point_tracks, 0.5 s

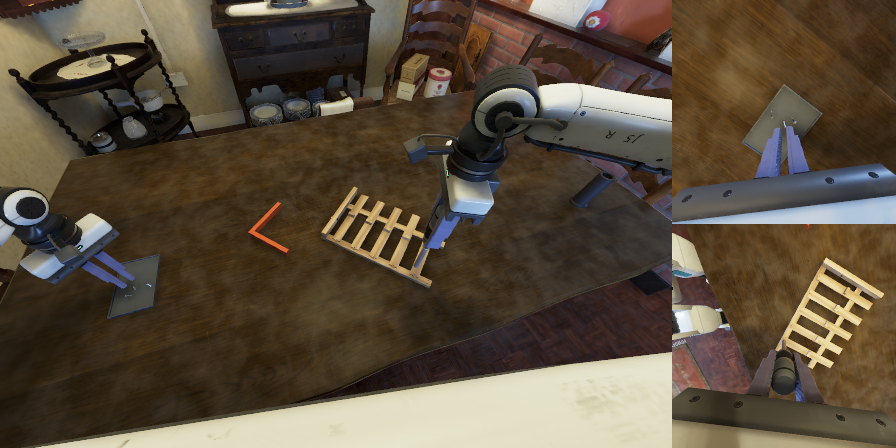R 189 19 491, 0 60 80, 16 -79 59, 29. L -501 130 597, 0 61 80, -47 70 -54, 10. Base. Head -7 53. Camera 595, 0 -61 -80
0: (455.8, 189.1, 0.395)
1: (433.2, 243.6, 0.476)
2: (431.4, 223.0, 0.505)
10: (81.9, 251.7, 0.501)
11: (116.5, 283.3, 0.589)
12: (128.2, 272.9, 0.605)
base: (0.000, 0.000, 0.000)
head: (-0.127, 0.920)

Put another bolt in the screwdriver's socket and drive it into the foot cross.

0: (453.1, 200.2, 0.415)
1: (431.5, 244.6, 0.504)
2: (430.8, 236.4, 0.516)
10: (85.2, 254.6, 0.508)
11: (119.0, 285.3, 0.596)
12: (130.5, 275.0, 0.612)
